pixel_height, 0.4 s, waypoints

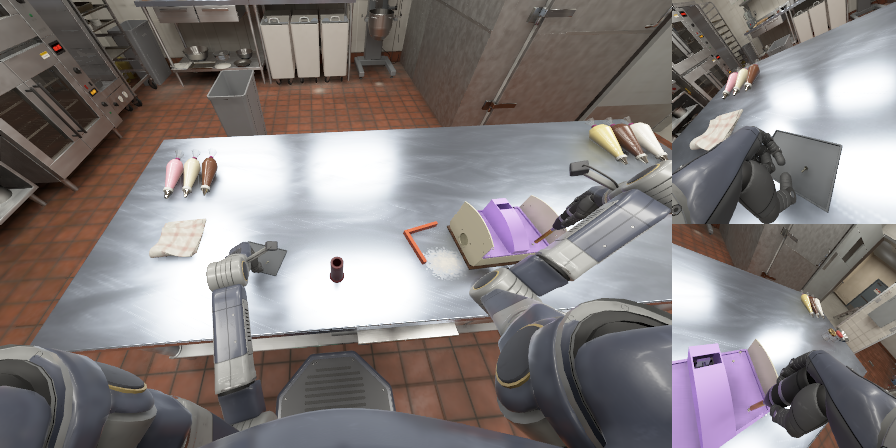R 610 463 360, 1 100 2, 71 -2 70, 27, tips 16 27 124, 23 70 125, 6 69 124, -10 43 56, -22 41 51. L -248 643 323, 15 98 12, 55 2 -84, 3, tips 18 -34 107, 18 -61 108, 6 -44 74, -10 -40 66, -21 -39 60. Base. Camera 675, 0 80 59, 100 0 0

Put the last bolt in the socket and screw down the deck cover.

R569217213500500500485t503529489i498485496m500486495r500500500l501499501 L266263000500515500499t500500499i500500500m500500500r500500500l500500500 B500500500
